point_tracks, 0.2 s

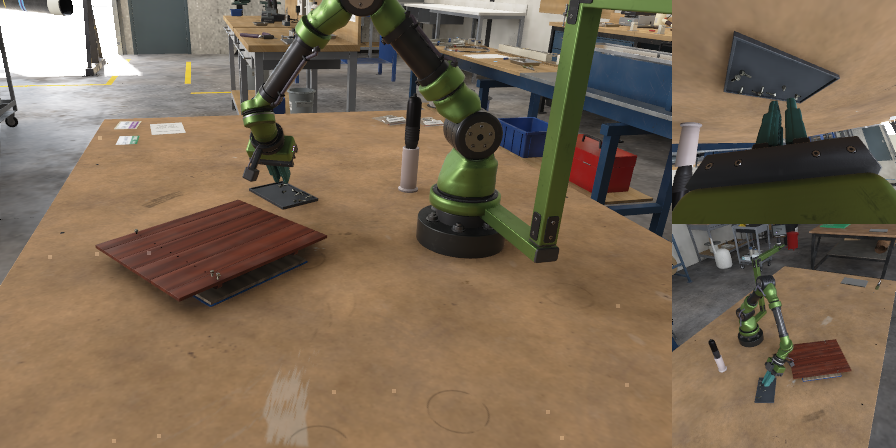R -123 -111 1270, 13 47 87, -97 -11 20, 11. Camera 459, 2 -92 -40
0: (268.7, 142.6, 1.165)
1: (287.4, 174.7, 1.267)
2: (274.4, 173.5, 1.273)

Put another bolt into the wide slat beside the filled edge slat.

0: (264.1, 148.0, 1.188)
1: (288.3, 178.1, 1.287)
2: (276.4, 176.3, 1.297)
